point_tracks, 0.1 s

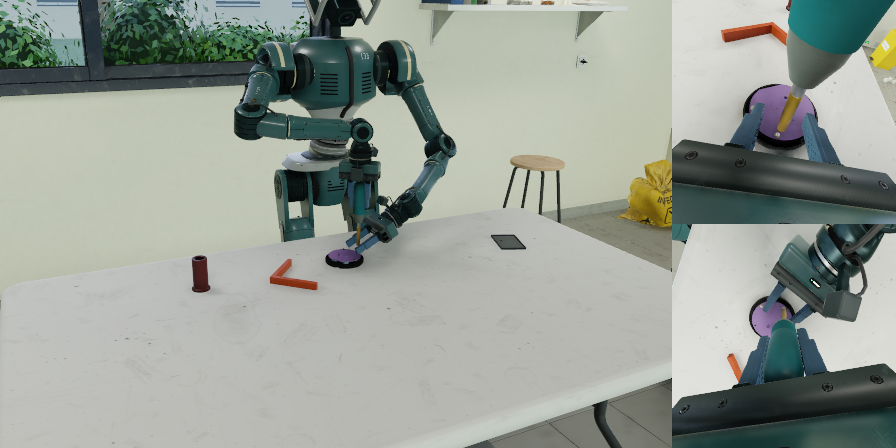R 66 -60 1807, -1 94 34, 97 9 -23, 33. L 55 64 1849, -80 57 -19, -43 -31 85, 48. Base. Camera 1491, 1 -94 -34
0: (359.1, 160.9, 1.766)
1: (349.1, 201.1, 1.813)
2: (367.3, 202.7, 1.800)
10: (386.0, 221.3, 1.872)
11: (348.6, 240.9, 1.878)
12: (359.3, 249.0, 1.820)
base: (0.000, 0.000, 0.000)

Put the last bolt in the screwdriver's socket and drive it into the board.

0: (359.1, 160.1, 1.764)
1: (352.2, 200.6, 1.809)
2: (364.3, 201.7, 1.801)
10: (392.0, 214.9, 1.872)
11: (354.7, 234.7, 1.880)
12: (365.7, 243.0, 1.822)
